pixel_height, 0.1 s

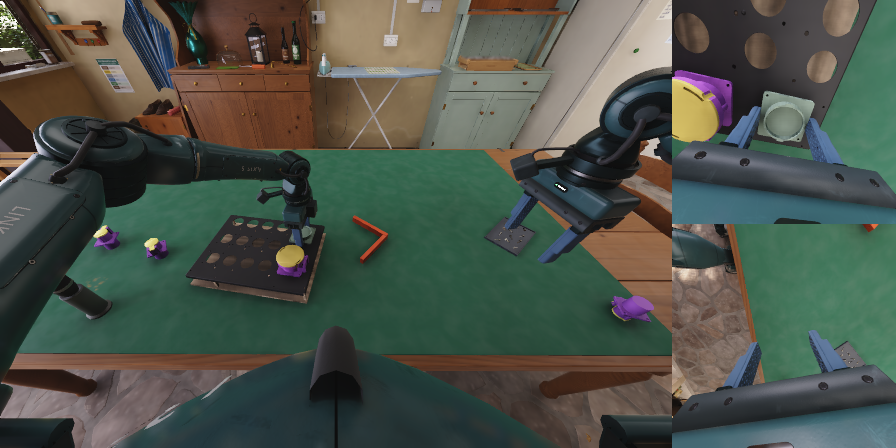R 331 283 257, 1 100 -1, -16 1 99, 67. L -95 465 444, 1 100 0, 16 0 99, 63. Base. Head 0 44. Camera 524, 0 70 72, 100 0 0

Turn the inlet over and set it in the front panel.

R529237242 L302233053500500500490 B500500500
